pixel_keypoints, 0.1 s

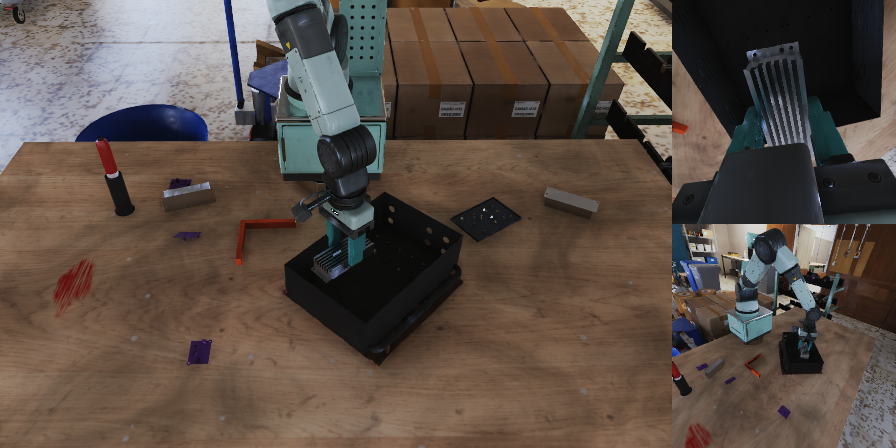R 18 47 1021, 0 74 68, 65 51 -56, 46. Camera 897, 0 -74 -67

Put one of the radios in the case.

R516466501504527497526549505
